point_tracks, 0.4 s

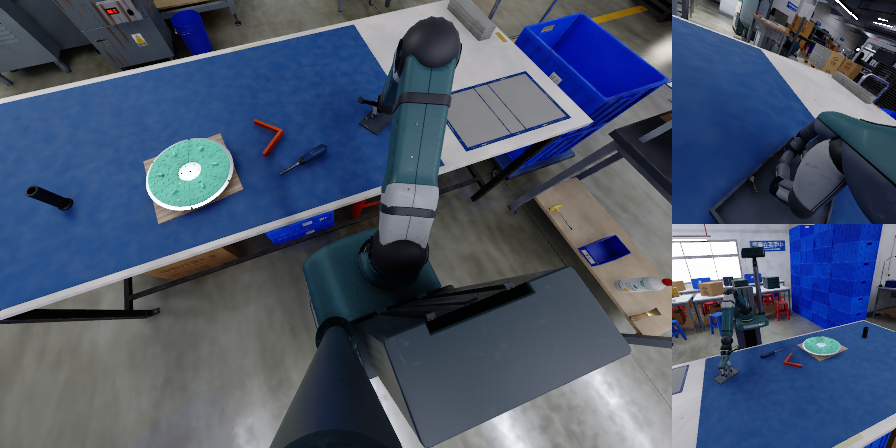R 157 -457 935, -22 18 96, 40 -88 26, 0, tips 18 41 106, 19 54 107, 6 45 63. Base. Camera 716, 0 -36 -93
0: (385.2, 92.2, 0.820)
1: (371.9, 115.3, 0.933)
2: (373.6, 111.6, 0.938)
3: (0.018, 0.041, 0.106)
4: (0.019, 0.054, 0.107)
5: (0.006, 0.045, 0.063)
base: (0.000, 0.000, 0.000)

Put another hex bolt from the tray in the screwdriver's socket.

0: (386.0, 88.2, 0.805)
1: (372.2, 112.1, 0.918)
2: (373.9, 108.4, 0.923)
3: (0.018, 0.043, 0.104)
4: (0.019, 0.050, 0.105)
